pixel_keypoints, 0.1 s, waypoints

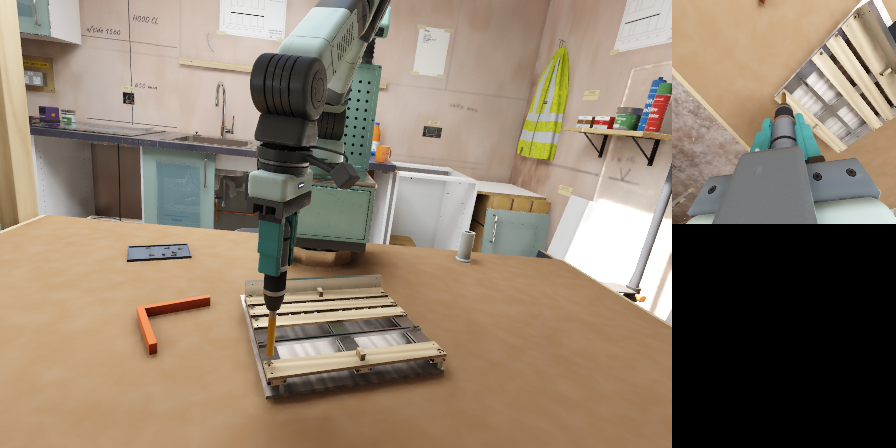R -81 49 527, -12 95 28, 29 -24 93, 31. Camera 1160, 11 -96 -27

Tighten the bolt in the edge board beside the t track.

R447420500437554527443547473
